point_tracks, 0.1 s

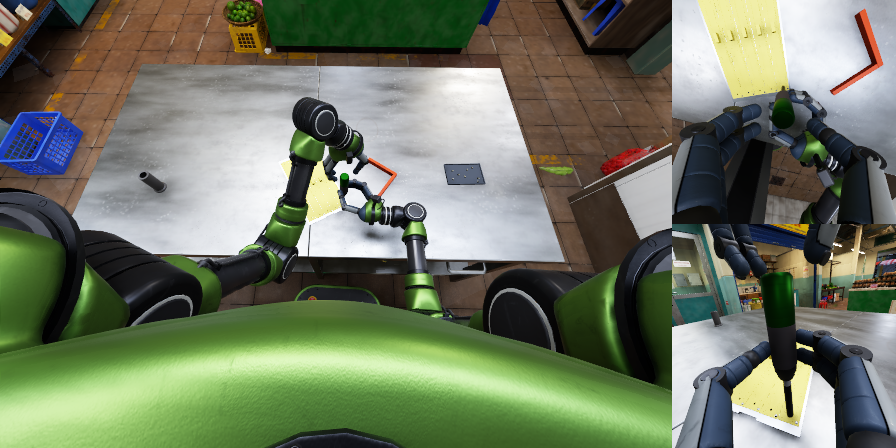R 31 -117 785, -73 -64 22, 68 -68 26, 23, tips 0 -21 144, 12 19 145, -12 19 146. L 26 -154 705, 0 36 93, 98 -20 7, 50, tips 0 34 145, 12 -33 146, -12 -33 146. Base. Camera 1577, 0 -36 -93
0: (372.0, 210.6, 0.758)
1: (340.0, 192.2, 0.779)
2: (348.7, 183.9, 0.790)
3: (0.000, -0.021, 0.144)
4: (0.012, 0.019, 0.145)
5: (-0.012, 0.019, 0.146)
10: (345.3, 145.0, 0.593)
11: (355.1, 169.5, 0.707)
12: (332.5, 173.8, 0.703)
13: (0.000, 0.034, 0.145)
14: (0.012, -0.033, 0.146)
15: (-0.012, -0.033, 0.146)
base: (0.000, 0.000, 0.000)

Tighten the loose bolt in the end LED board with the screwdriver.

0: (371.9, 211.0, 0.759)
1: (341.5, 191.2, 0.782)
2: (347.2, 185.7, 0.790)
3: (0.000, -0.004, 0.138)
4: (0.012, 0.006, 0.141)
5: (-0.012, 0.005, 0.140)
10: (344.5, 150.5, 0.613)
11: (354.2, 173.7, 0.727)
12: (332.2, 177.9, 0.722)
